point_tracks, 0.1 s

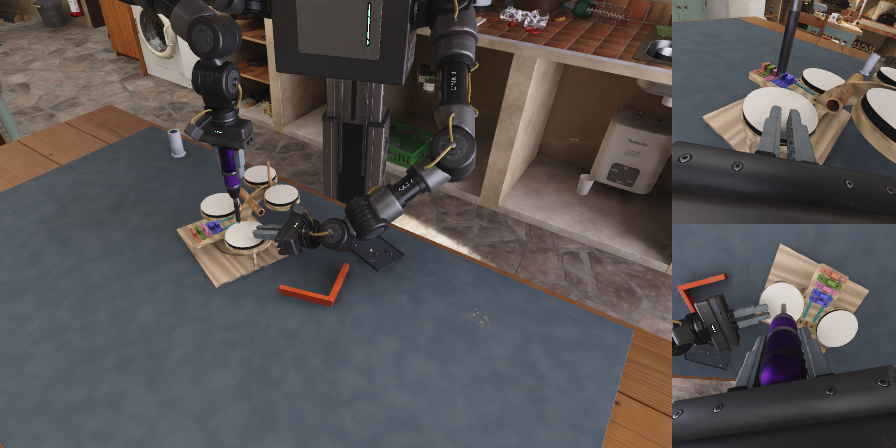R -234 -120 1046, 0 78 62, -95 -20 24, 35. L -186 19 1148, -92 -3 40, 34 -58 74, 9. Camera 823, 0 -78 -62
0: (222.4, 119.8, 0.971)
1: (241.3, 171.2, 1.039)
2: (219.2, 167.1, 1.052)
10: (302.7, 232.9, 1.100)
11: (261.8, 227.4, 1.159)
12: (256.4, 234.4, 1.137)

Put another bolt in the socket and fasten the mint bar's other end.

0: (213.1, 119.4, 0.970)
1: (231.5, 169.2, 1.044)
2: (211.6, 168.5, 1.046)
10: (302.9, 234.1, 1.103)
11: (262.2, 228.6, 1.162)
12: (256.7, 235.7, 1.140)
